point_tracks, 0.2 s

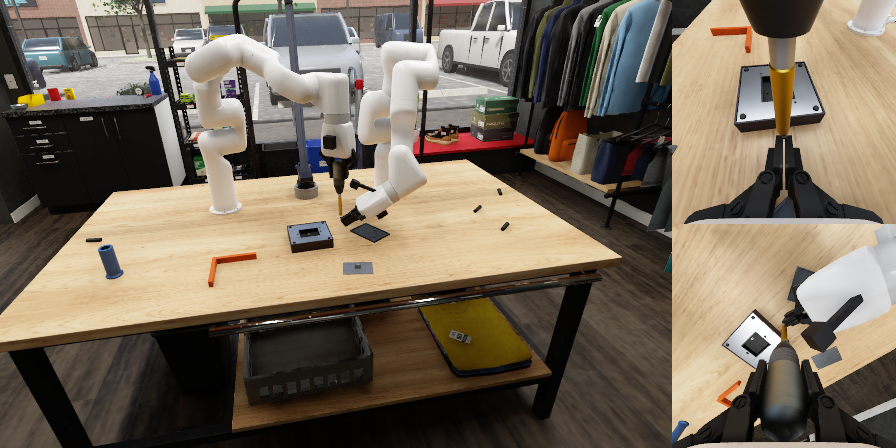R 8 -166 1200, 4 90 44, 85 21 -49, 36. L 42 -17 1278, -83 52 19, -8 -45 89, 2. Camera 629, -4 -89 -45
0: (336.3, 131.1, 1.147)
1: (330.1, 168.5, 1.214)
2: (345.4, 171.0, 1.187)
10: (378.6, 198.4, 1.255)
11: (347.5, 216.4, 1.288)
12: (348.2, 219.3, 1.269)

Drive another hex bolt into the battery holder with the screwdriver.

0: (336.7, 132.4, 1.150)
1: (335.3, 170.5, 1.208)
2: (340.8, 171.4, 1.198)
10: (378.6, 198.1, 1.255)
11: (347.5, 216.2, 1.287)
12: (348.1, 218.9, 1.269)
